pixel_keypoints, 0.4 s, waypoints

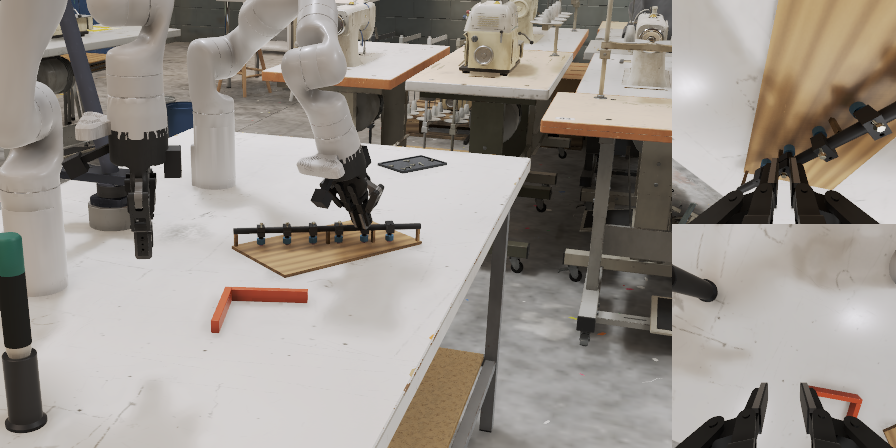R -255 16 1206, -1 95 31, -15 -30 94, 34. L 44 -17 1655, 26 77 58, -81 -16 57, 11. Camera 1326, 1 -95 -31

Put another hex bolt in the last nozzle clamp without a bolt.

R304385500 L510388505517468504532472505
